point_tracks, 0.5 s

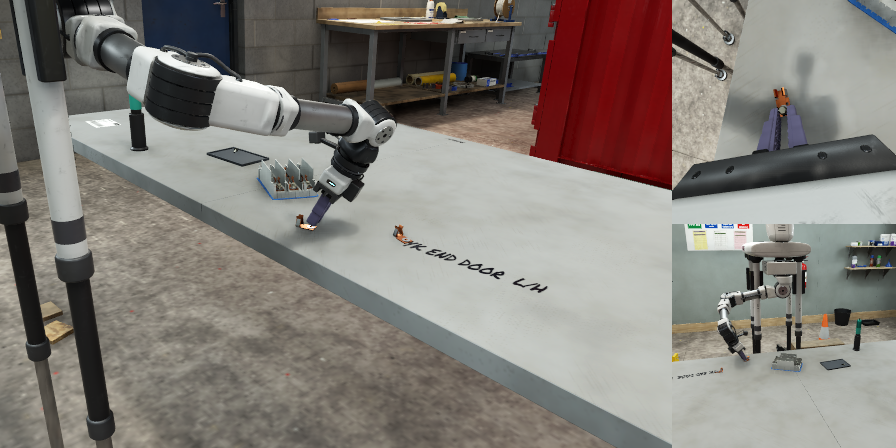R -40 -13 1145, -48 74 48, 35 -34 87, 11. Base. Camera 1210, 4 -92 -38
0: (344.2, 168.2, 1.088)
1: (311.6, 218.8, 1.131)
2: (317.5, 213.7, 1.158)
base: (0.000, 0.000, 0.000)

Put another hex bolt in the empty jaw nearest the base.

0: (349.3, 176.3, 1.089)
1: (312.0, 221.0, 1.139)
2: (315.9, 217.5, 1.157)
